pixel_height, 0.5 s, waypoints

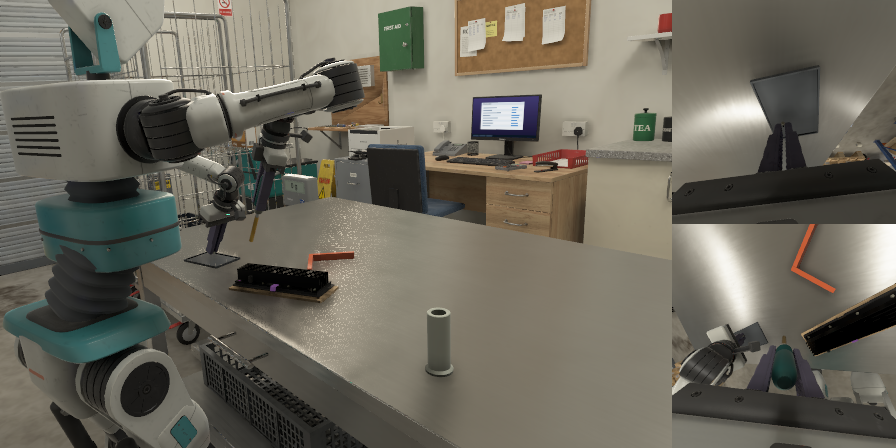R -217 266 1327, -33 91 24, 30 34 -89, 30. L -407 441 1522, -38 86 33, -64 0 -76, 6. Base. Camera 472, -1 25 97, 100 6 0

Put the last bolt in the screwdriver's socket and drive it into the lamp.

R259201207500500500470 L212251021500496500499 B500500500
